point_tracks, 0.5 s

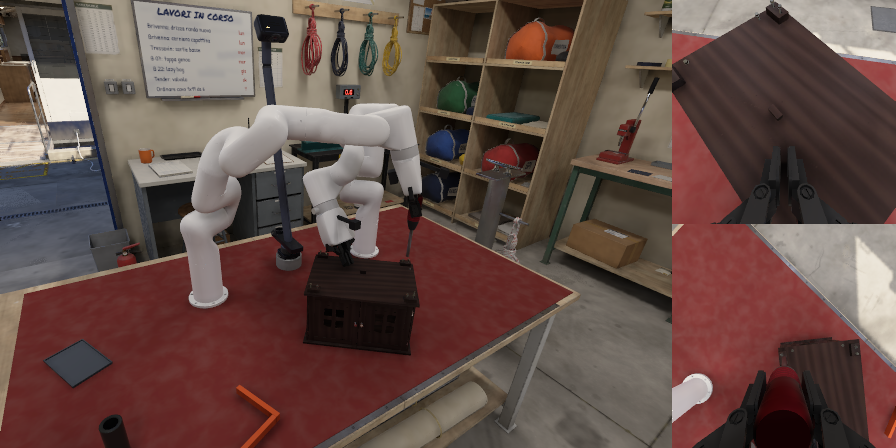R 230 -52 1049, 26 90 35, -21 41 -89, 36. L 30 102 1101, 36 93 -4, -73 26 -64, 7. Camera 762, 5 -90 -42
0: (406.4, 165.6, 1.007)
1: (414.5, 201.7, 1.074)
2: (414.2, 208.7, 1.024)
10: (330.6, 219.9, 1.106)
11: (341.7, 257.9, 1.093)
12: (348.0, 255.1, 1.110)

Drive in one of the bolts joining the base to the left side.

0: (405.4, 165.3, 1.012)
1: (413.3, 201.8, 1.075)
2: (413.0, 207.6, 1.033)
10: (331.2, 221.4, 1.108)
11: (342.1, 259.5, 1.094)
12: (348.7, 256.5, 1.113)
